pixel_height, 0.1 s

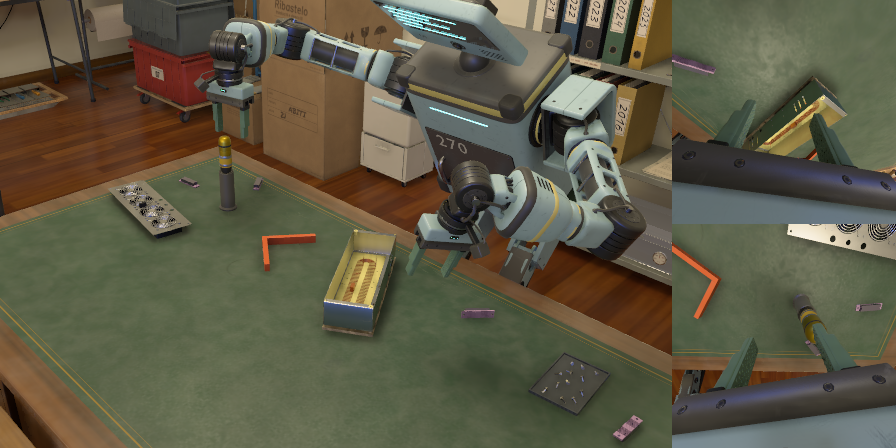R -247 677 1713, -1 100 -1, -86 0 51, 68. L 195 755 1201, -27 94 19, -94 -21 -28, 66. Base. Camera 918, 1 48 88, 100 -2 0

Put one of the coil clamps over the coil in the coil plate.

R219122242501504500500 L428267164
